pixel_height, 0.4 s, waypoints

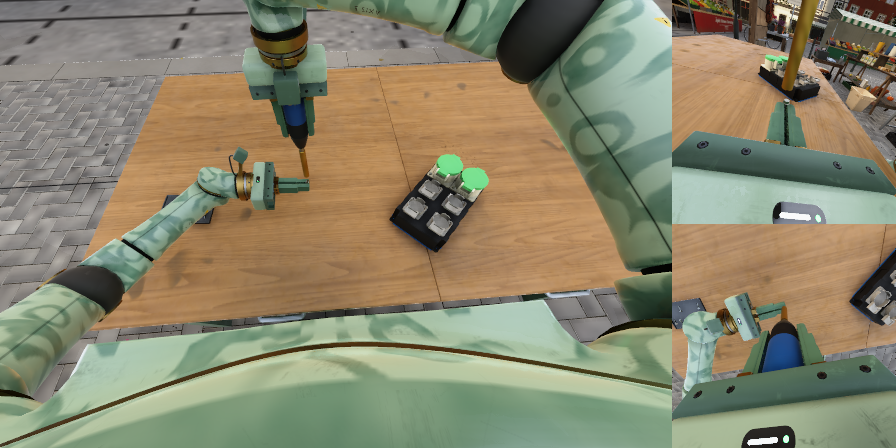R -70 285 343, 0 100 2, 100 0 9, 36. L -78 451 337, 99 11 10, 10 0 -100, 3. Base. Camera 560, 0 89 45, 100 0 0

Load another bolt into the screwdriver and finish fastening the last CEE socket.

R297128273500500500490 L304184110500500500498 B500500500
